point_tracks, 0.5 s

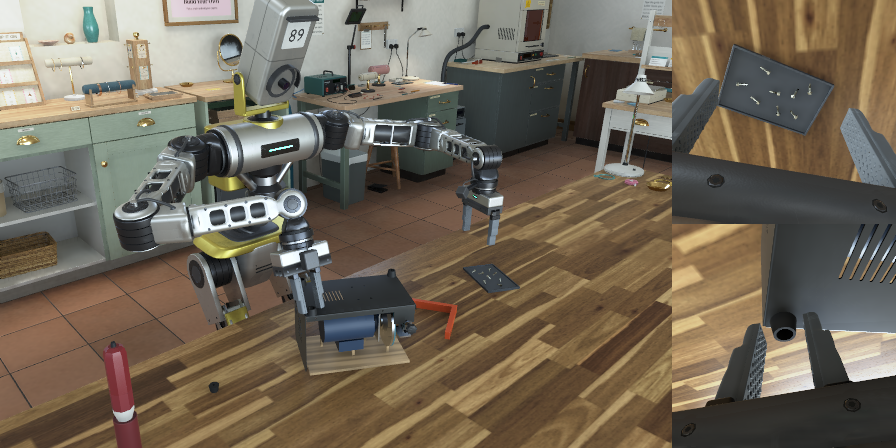R -51 163 1197, 19 98 10, 83 -22 52, 30. L 381 24 1586, -1 93 38, -42 -35 84, 96. Base. Camera 1531, 0 -93 -38
0: (297.8, 246.0, 1.184)
1: (299.1, 307.4, 1.184)
2: (320.2, 300.2, 1.210)
10: (482.2, 189.6, 1.541)
11: (464.4, 224.5, 1.635)
12: (491.4, 240.1, 1.538)
base: (0.000, 0.000, 0.000)

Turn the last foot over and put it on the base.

0: (271.4, 241.1, 1.154)
1: (271.9, 301.5, 1.178)
2: (298.1, 293.9, 1.189)
10: (490.5, 202.1, 1.567)
11: (481.5, 242.5, 1.620)
12: (490.6, 245.7, 1.599)
